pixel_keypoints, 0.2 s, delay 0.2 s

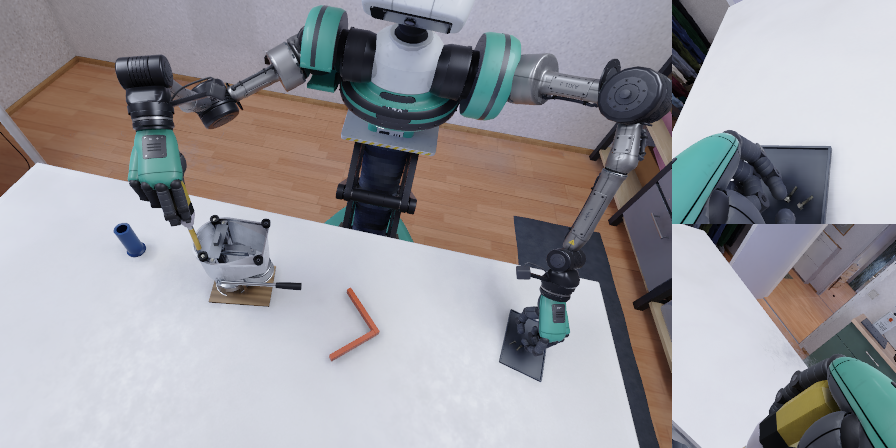R -267 -24 627, -5 72 69, 23 68 -69, 26, tips 15 23 124, 24 65 125, 7 64 125, -10 44 56, -22 42 51. L 440 271 863, -25 57 79, -12 -82 56, 2, tips 17 -35 106, 18 -59 108, 6 -43 74, -10 -40 66, -21 -39 60. Base. Camera 851, 5 -60 -80

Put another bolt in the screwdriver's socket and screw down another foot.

R327388499347468491345486507t503528491i497484494m500490496r500500500l500500500 L709653515673673512674682517t500500500i500501500m500500500r500500499l500500500 B500500500
